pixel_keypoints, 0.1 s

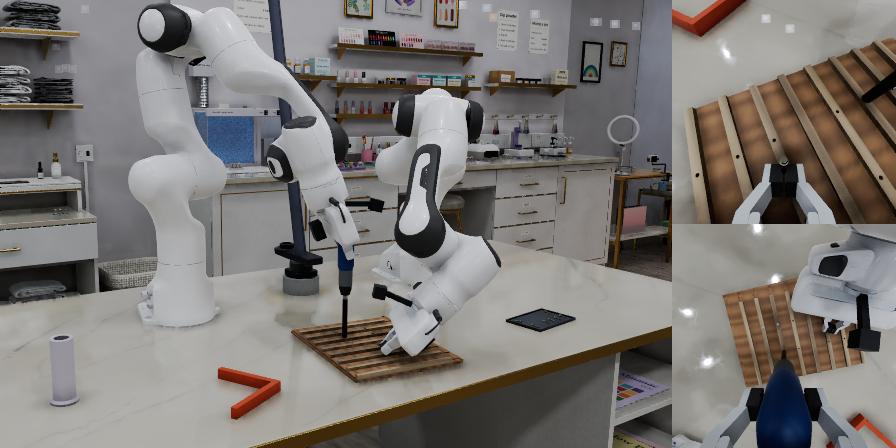R 20 55 1427, 32 91 26, 24 18 -95, 34. L 101 244 1372, -73 68 9, -4 -17 98, 2. Camera 509, 1 -98 -17

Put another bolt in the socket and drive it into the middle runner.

R490462501507539490510542512 L592623501548680503550687499
